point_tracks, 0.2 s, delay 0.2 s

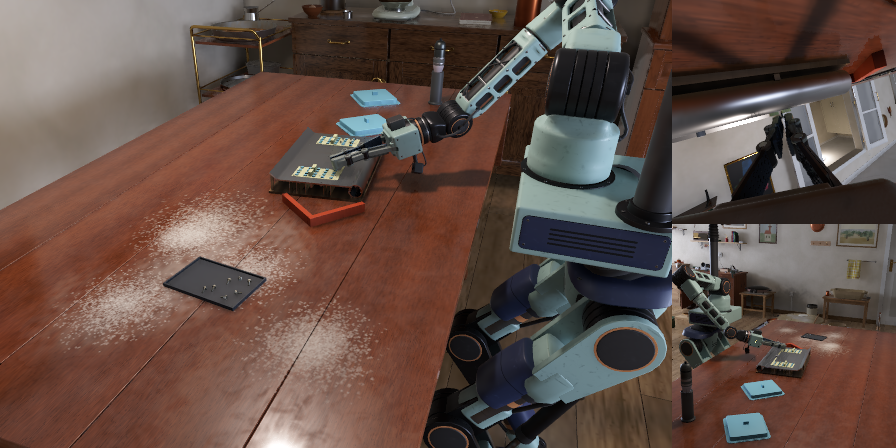R 9 -146 1257, -94 34 -3, 20 48 -85, 6. Base. Camera 554, 0 -87 -49
0: (388.0, 141.5, 1.260)
1: (337.7, 157.0, 1.268)
2: (340.1, 161.4, 1.246)
base: (0.000, 0.000, 0.000)

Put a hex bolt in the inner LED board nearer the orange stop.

0: (388.0, 142.5, 1.262)
1: (337.7, 158.2, 1.269)
2: (340.0, 162.4, 1.248)
